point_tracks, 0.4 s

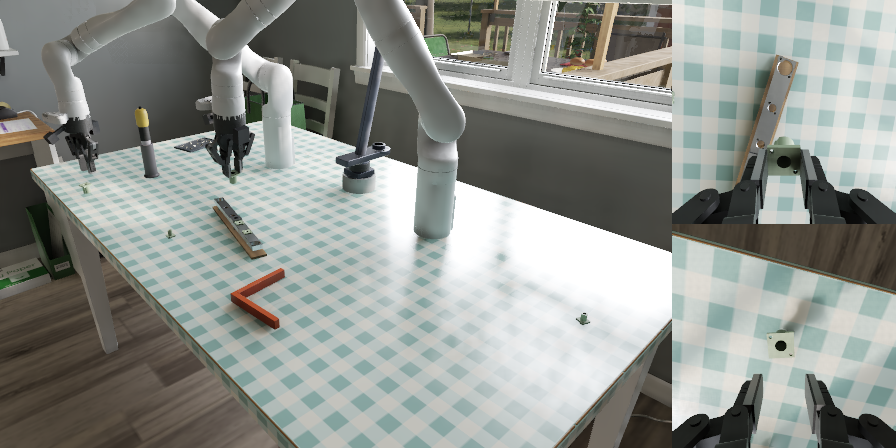R -732 -176 1492, 1 90 44, -82 -25 52, 35. L -258 -145 1265, -6 81 58, 69 -39 61, 26. Camera 1339, -1 -90 -44
0: (76.4, 122.9, 1.439)
1: (91.2, 164.8, 1.478)
2: (80.8, 161.4, 1.507)
10: (228.5, 120.0, 1.196)
11: (238.8, 162.0, 1.279)
12: (223.9, 167.7, 1.251)

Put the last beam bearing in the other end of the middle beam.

0: (76.6, 123.5, 1.439)
1: (91.2, 165.4, 1.478)
2: (80.8, 161.9, 1.506)
10: (216.1, 130.7, 1.258)
11: (222.5, 171.6, 1.334)
12: (215.0, 173.2, 1.325)
